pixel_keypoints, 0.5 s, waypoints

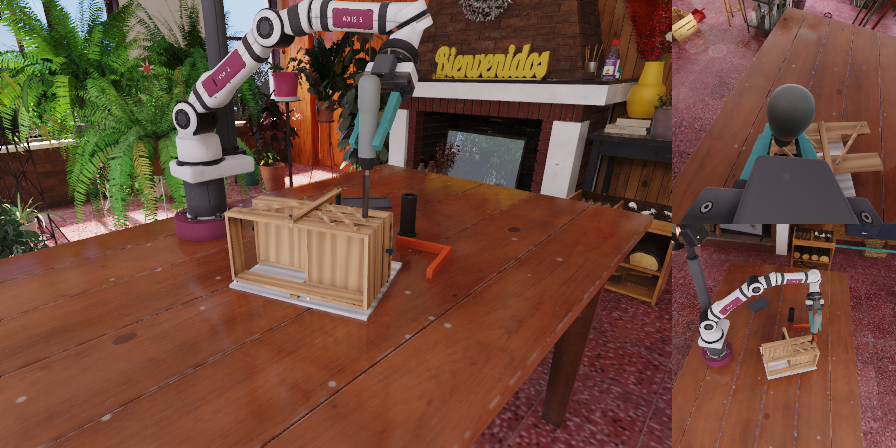R 49 -133 635, -34 91 -24, -86 -19 48, 29. Camera 395, -1 -93 -36

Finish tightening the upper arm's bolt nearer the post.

R553257488535350500523349478
